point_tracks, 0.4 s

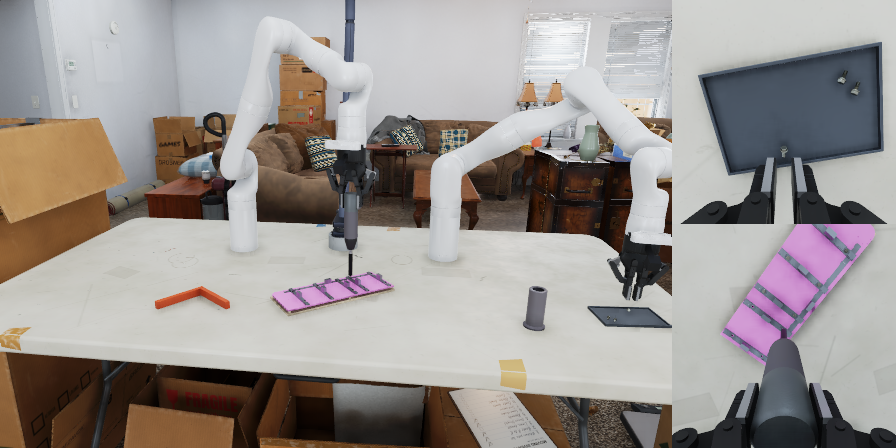R 40 -66 1297, 0 96 28, -92 -11 38, 37. L 717 159 1187, -1 96 28, -97 -7 22, 11. Camera 542, 0 -96 -28
0: (350.6, 152.8, 1.263)
1: (360.3, 199.2, 1.286)
2: (340.1, 197.2, 1.308)
10: (640.8, 241.7, 1.153)
11: (624.5, 288.1, 1.190)
12: (638.7, 289.5, 1.184)

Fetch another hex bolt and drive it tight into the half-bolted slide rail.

0: (350.6, 152.3, 1.263)
1: (353.7, 198.1, 1.293)
2: (346.6, 197.4, 1.301)
10: (640.2, 244.0, 1.154)
11: (624.1, 290.4, 1.191)
12: (638.4, 291.7, 1.184)
